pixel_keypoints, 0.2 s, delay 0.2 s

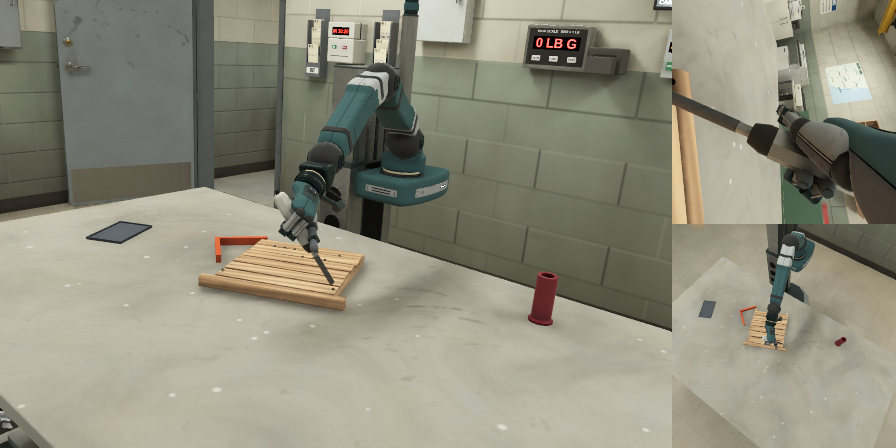R -113 43 1142, -61 79 -7, 20 7 -98, 0, tips 65 96 79, 21 32 68, 4 34 62. Base. Camera 501, 6 -95 -29

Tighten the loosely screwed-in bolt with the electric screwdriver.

R474443511427502499430502499t500500501i501502495m500505493 B500500500
